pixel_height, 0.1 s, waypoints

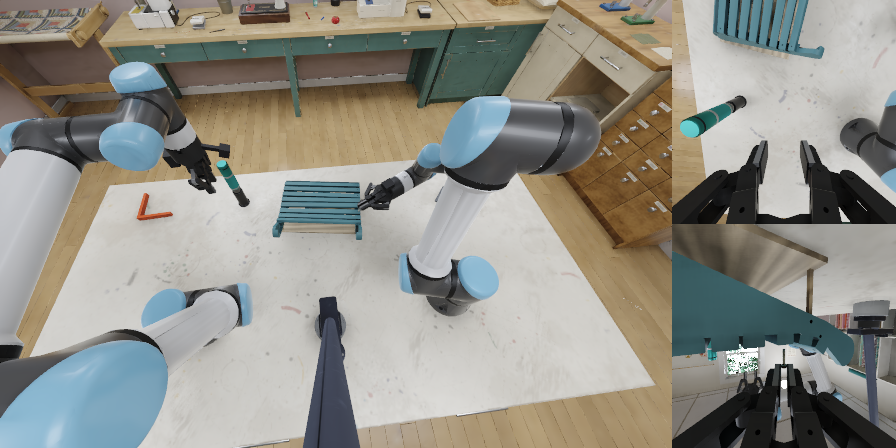R 105 717 495, -87 18 -46, 47 0 -88, 6. L -359 518 436, 0 100 0, 21 0 -98, 36. Camera 847, 0 87 50, 100 0 0

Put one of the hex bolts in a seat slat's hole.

R363203128501500500494 L208181330
